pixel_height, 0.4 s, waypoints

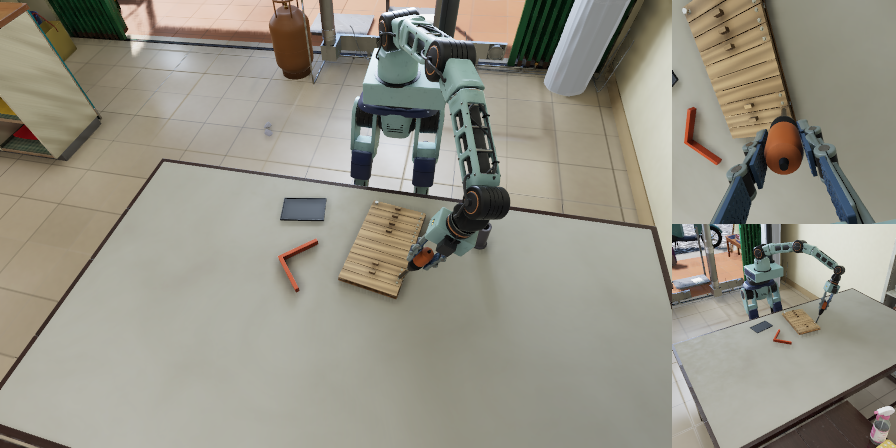R 151 868 531, -34 93 14, 86 36 -36, 37. Base. Camera 1025, -6 80 60, 100 8 0

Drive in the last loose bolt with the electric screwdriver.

R409257170492500480490 B500500500
